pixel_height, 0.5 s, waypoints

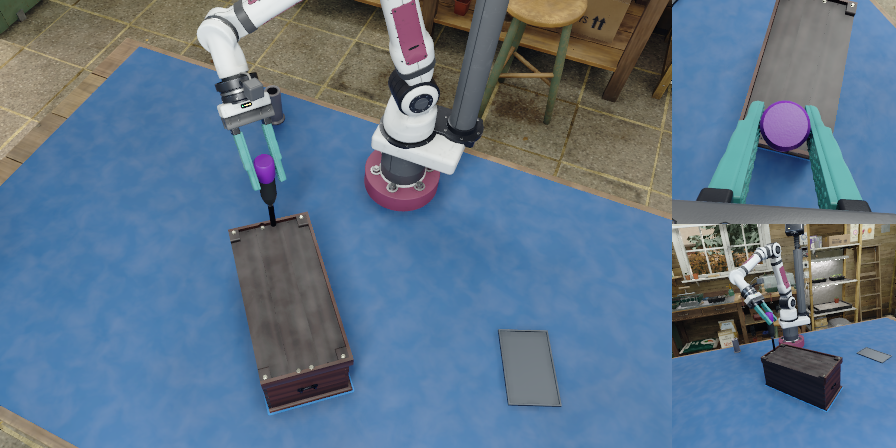R -117 771 623, 27 78 -57, -90 0 -43, 35. Camera 1068, 0 82 57, 100 0 0

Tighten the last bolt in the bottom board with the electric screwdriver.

R268179293500500500490
